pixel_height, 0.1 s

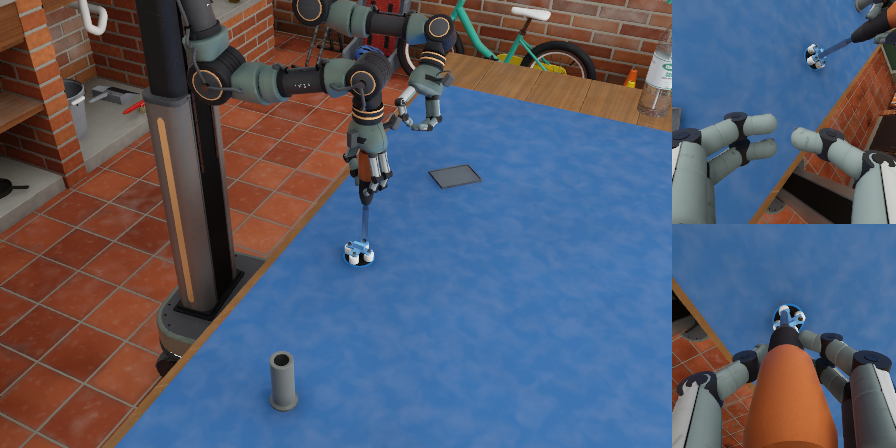R 68 745 1097, 1 100 -1, 65 -2 -76, 21, tips 0 -19 145, 12 20 146, -12 17 146. L 186 752 1335, -28 74 -62, -80 -53 -27, 11, tips 0 15 129, 12 -14 131, -12 -13 131. Base. Camera 924, 1 61 79, 100 -1 0

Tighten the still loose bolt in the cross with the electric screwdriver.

R364185173500500500485t500523490i500479491m500485495 L411127172500500500501t500500500i500500500m500500500 B500500500
